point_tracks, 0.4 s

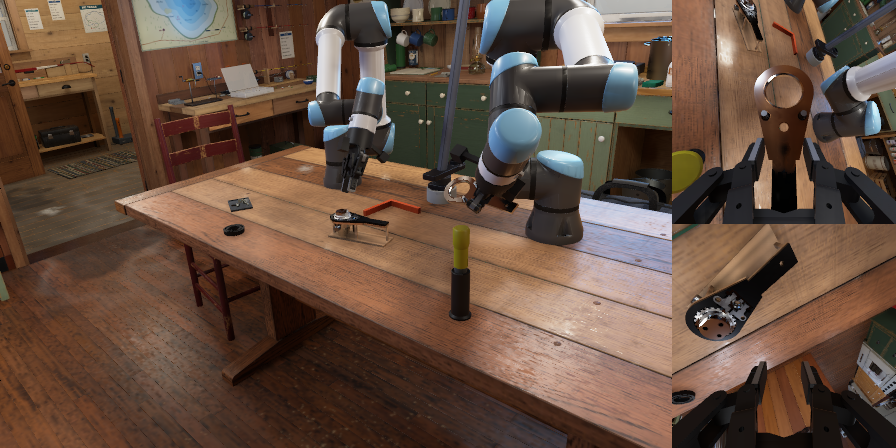R 38 -112 1458, -22 97 -6, 35 2 -94, 39. L 311 -59 1093, 10 30 95, 65 -75 17, 44. Camera 641, -8 -92 -38
0: (358.0, 140.9, 1.465)
1: (344.8, 183.2, 1.486)
2: (352.8, 182.1, 1.431)
10: (495.6, 172.1, 0.979)
11: (493.8, 183.4, 1.099)
12: (475.4, 206.0, 1.088)

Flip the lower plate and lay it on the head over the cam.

0: (386.9, 133.6, 1.480)
1: (373.2, 172.4, 1.448)
2: (382.8, 162.3, 1.398)
10: (451.9, 175.1, 1.036)
11: (456.2, 169.9, 1.151)
12: (442.3, 185.8, 1.158)
